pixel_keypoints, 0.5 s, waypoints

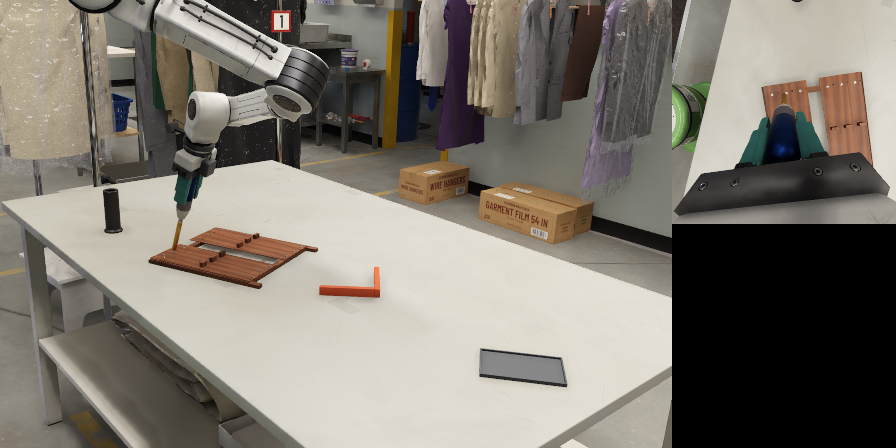R -345 -67 1663, -31 79 53, 44 -37 82, 34. Base. Camera 644, 3 -95 -32

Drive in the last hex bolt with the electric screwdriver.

R331364513329441508335438492 B500500500
